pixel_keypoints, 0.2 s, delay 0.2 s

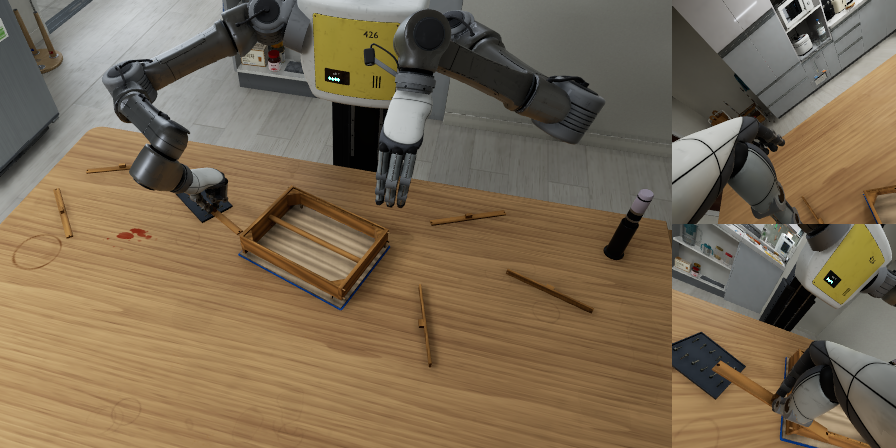R -300 -44 1325, 4 66 75, 73 -53 43, 0, tips 17 41 134, 18 58 136, 7 48 68, -11 47 60. L 98 -87 952, 1 68 73, 26 -71 66, 104, tips 9 10 133, 25 -112 135, 7 -113 135, -11 -113 131. Base. Camera 1816, -1 -68 -73

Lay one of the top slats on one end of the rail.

R386416502394474502397465505t503529487i506469485m500500500r500500500 L559341500561392500548461500 B500500500
